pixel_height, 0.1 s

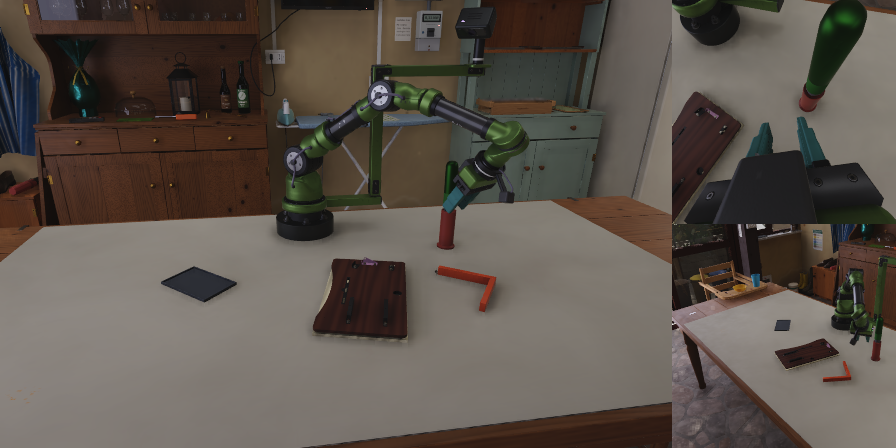R 291 355 1046, -34 82 47, 81 0 59, 37. Camera 507, 0 36 93, 100 0 0

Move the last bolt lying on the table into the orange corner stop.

R453206148492486493474
